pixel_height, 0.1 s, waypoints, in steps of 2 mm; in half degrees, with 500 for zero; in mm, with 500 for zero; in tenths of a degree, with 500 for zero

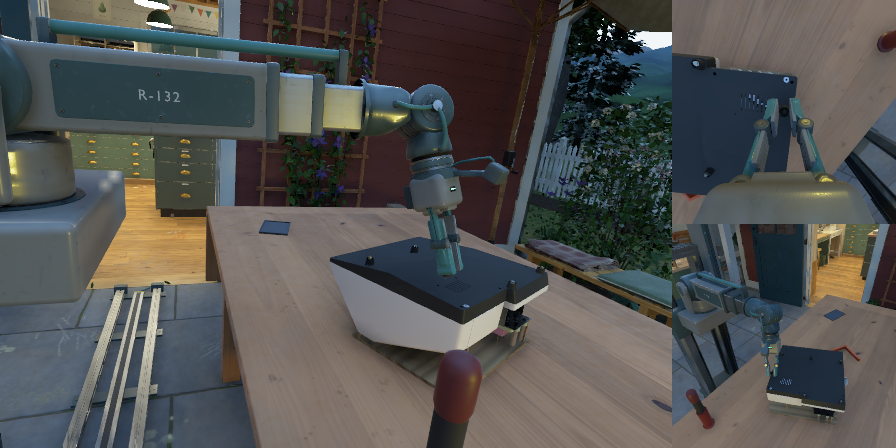R 193 199 564, 28 93 -22, -63 1 -78, 14. Base. Camera 1163, 3 26 96, 100 -10 0

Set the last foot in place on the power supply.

R458277473499501499495 B500500500
